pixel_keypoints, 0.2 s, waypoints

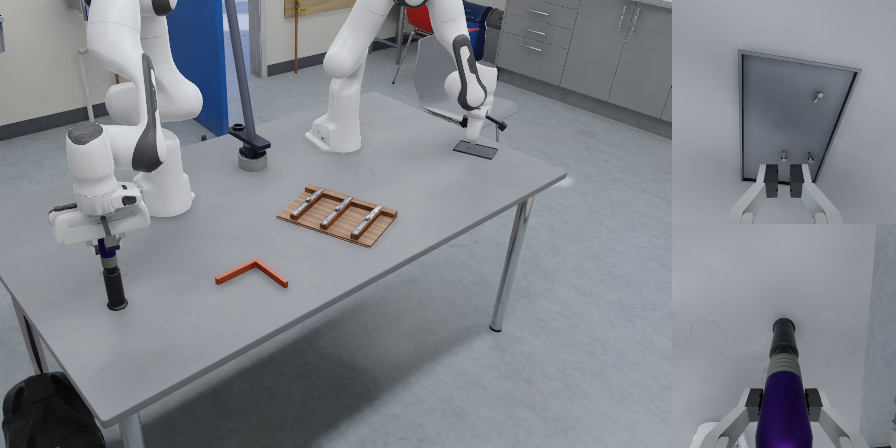R -519 51 1398, -4 84 53, -88 23 -43, 35. L 512 -316 2289, -3 85 53, -33 49 -81, 10. Camera 986, 4 -84 -54

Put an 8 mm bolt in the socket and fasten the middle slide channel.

R263464500276531495267534505 L641328501635376499637370503
